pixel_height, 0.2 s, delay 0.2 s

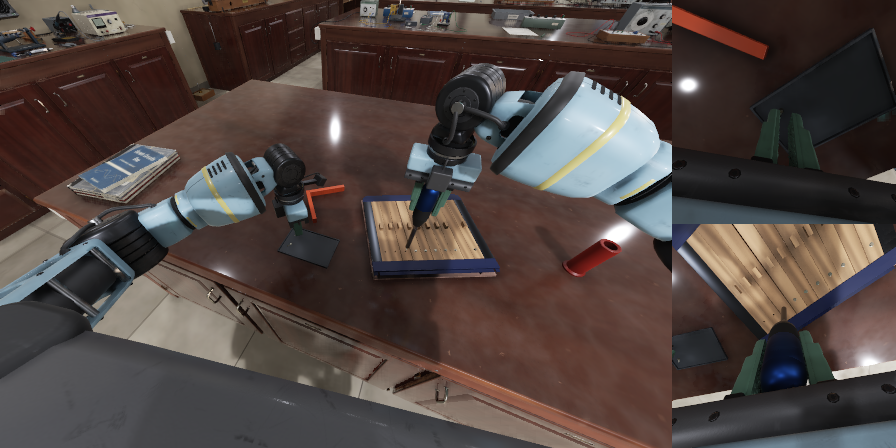R 183 330 329, 0 100 -1, 93 0 -36, 35. L -108 486 396, 0 100 -1, 38 -1 -92, 11. Base. Head 12 50. Camera 522, 0 76 65, 100 0 0

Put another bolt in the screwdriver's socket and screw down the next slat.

R423207189500500500490 L298226036500504500500 B500500500
